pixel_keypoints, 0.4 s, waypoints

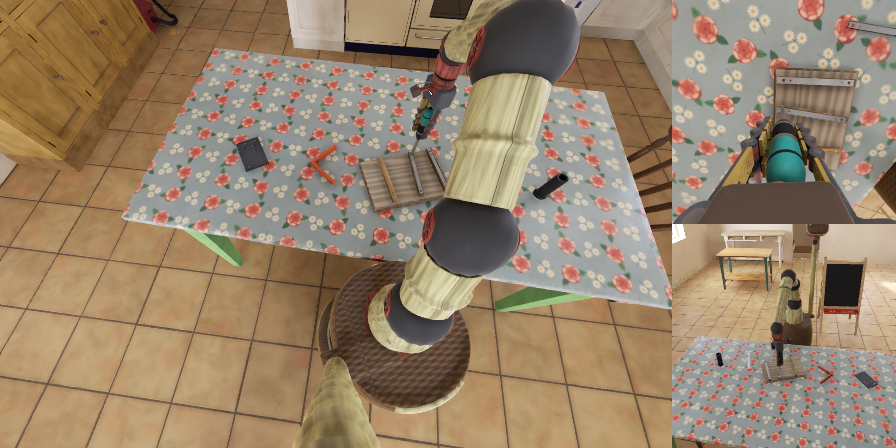R 299 -327 902, -2 42 91, 31 87 -39, 34. Base. Camera 1623, 0 -40 -92

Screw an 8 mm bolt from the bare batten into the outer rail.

R597314499583354492586360506 B500500500
